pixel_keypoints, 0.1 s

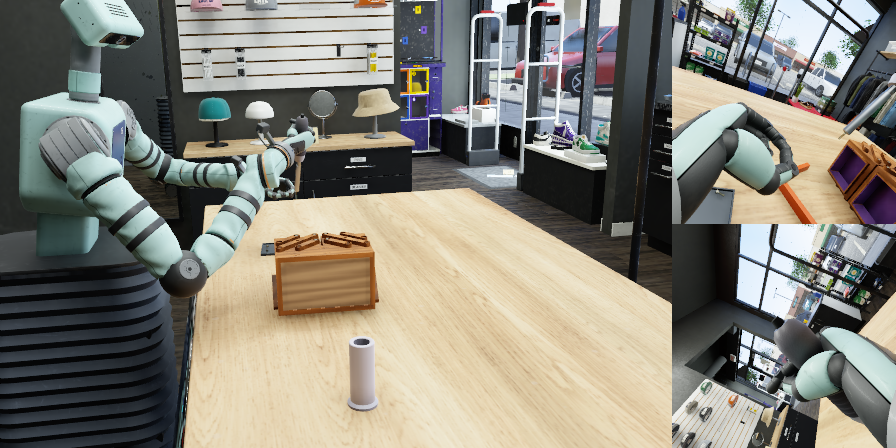R -90 -240 1529, -18 -66 73, 98 -3 21, 0, tips 11 47 97, 17 25 96, 5 35 64. L -134 -69 1681, 29 52 -80, -96 18 -23, 0, tips 15 -36 90, 16 -43 91, 5 -36 56. Base. Camera 543, -3 -96 -27

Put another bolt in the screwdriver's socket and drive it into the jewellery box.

R472389479466350487474350485t509513493i501493495m500500497 L436421505442462511449460510t500503500i500497500m500500505 B500500500
